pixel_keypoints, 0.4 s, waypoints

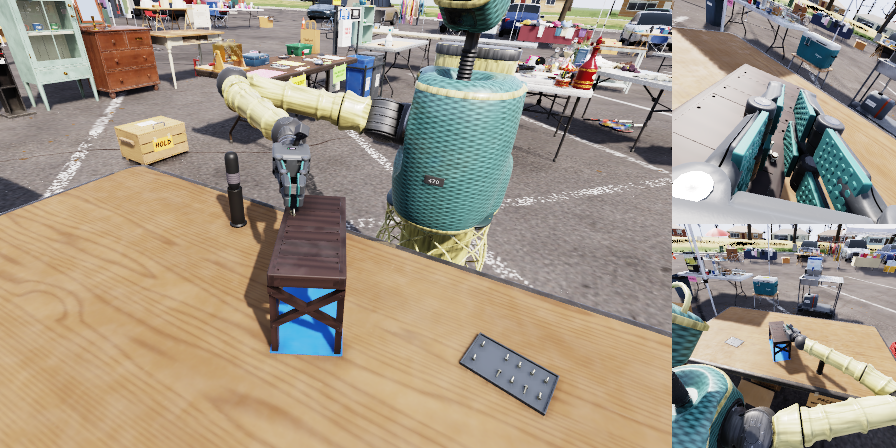R -84 -64 717, 13 66 -74, -98 0 -18, 12. Base. Camera 564, 5 -85 -53

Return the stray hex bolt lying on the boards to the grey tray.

R454404498465451496449453498
